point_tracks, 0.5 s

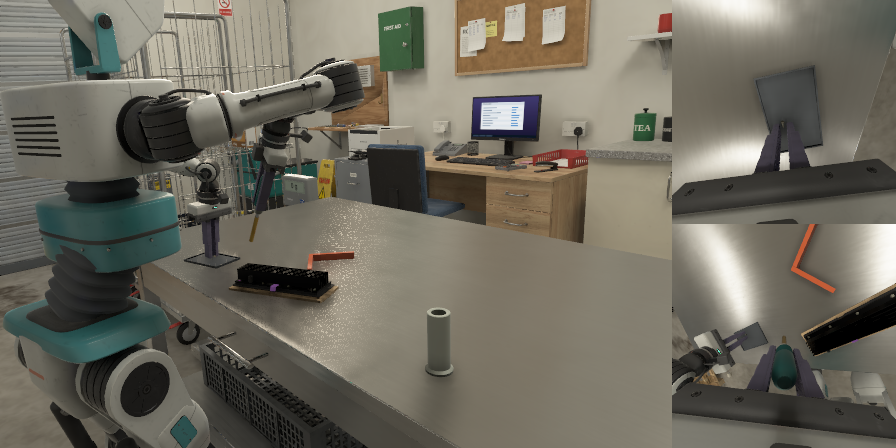R -201 -57 1355, -27 84 46, 31 53 -79, 30. L -384 89 1596, -4 94 33, -64 23 -73, 12. Base. Camera 472, -6 -97 -25
0: (268.4, 159.9, 1.300)
1: (256.6, 196.5, 1.375)
2: (260.4, 206.0, 1.335)
10: (209.1, 214.8, 1.557)
11: (206.4, 253.1, 1.584)
12: (214.9, 250.3, 1.608)
base: (0.000, 0.000, 0.000)

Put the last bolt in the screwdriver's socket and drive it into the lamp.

0: (268.5, 159.5, 1.299)
1: (257.8, 198.9, 1.362)
2: (259.4, 202.7, 1.347)
10: (209.2, 214.8, 1.557)
11: (208.1, 252.5, 1.589)
12: (213.4, 250.8, 1.604)
